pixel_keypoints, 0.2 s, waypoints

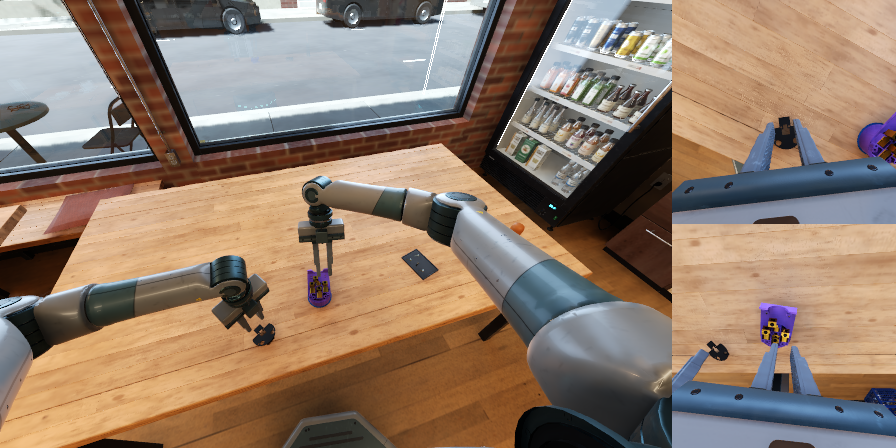R -36 146 774, 4 91 42, 100 -7 7, 23. L -238 281 720, -5 66 75, 63 -57 54, 35. Base. Camera 778, 0 -69 -73

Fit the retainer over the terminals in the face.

R485515494480567492494566492 L408617500425632500410654500 B500501500
